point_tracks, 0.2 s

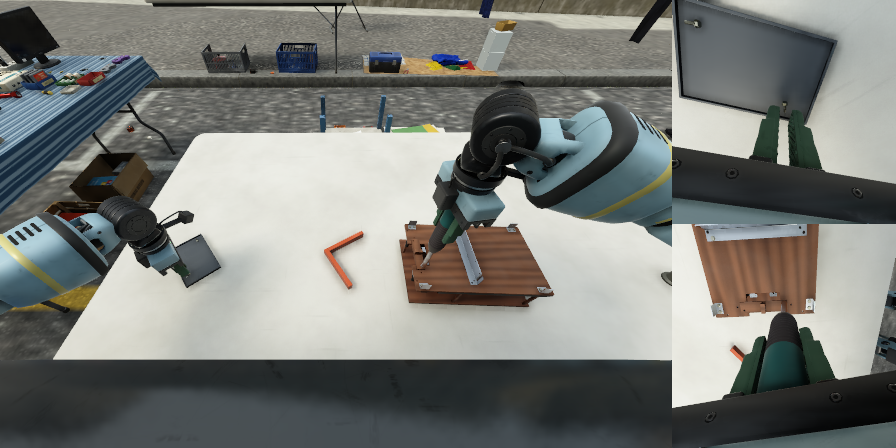R 209 9 461, 1 62 79, 14 78 -61, 33. L -403 118 628, 0 62 78, 65 60 -47, 11. Base. Camera 606, 0 -62 -78
0: (471.0, 180.8, 0.366)
1: (438.3, 217.4, 0.477)
2: (449.8, 239.1, 0.445)
10: (153.9, 242.4, 0.534)
11: (183.0, 272.2, 0.621)
12: (178.8, 264.0, 0.635)
base: (0.000, 0.000, 0.000)

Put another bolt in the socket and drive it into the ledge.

0: (471.6, 181.2, 0.367)
1: (442.0, 224.2, 0.468)
2: (446.4, 232.4, 0.456)
10: (153.9, 242.5, 0.534)
11: (183.0, 272.4, 0.621)
12: (178.8, 264.0, 0.636)
